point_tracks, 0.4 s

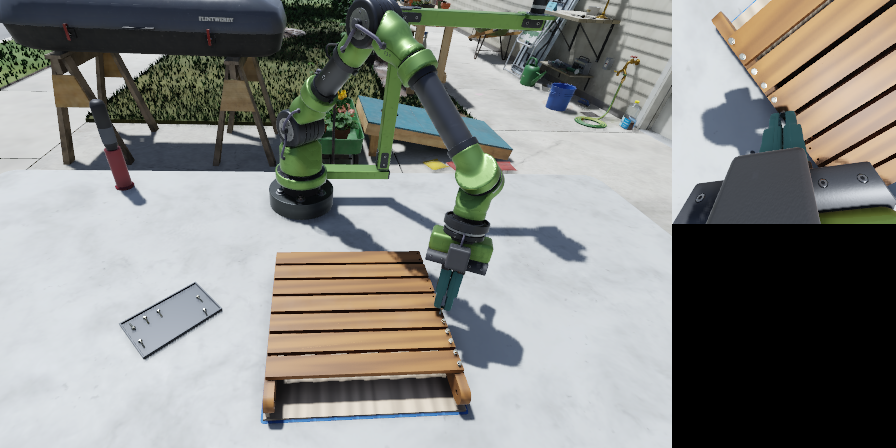R 187 131 633, -14 92 35, -93 -25 27, 6. Camera 551, 5 -80 -60
0: (461.5, 235.4, 0.591)
1: (450.6, 301.0, 0.630)
2: (435.4, 296.4, 0.637)

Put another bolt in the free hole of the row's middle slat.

0: (460.4, 236.4, 0.592)
1: (447.9, 301.3, 0.632)
2: (436.2, 297.7, 0.638)
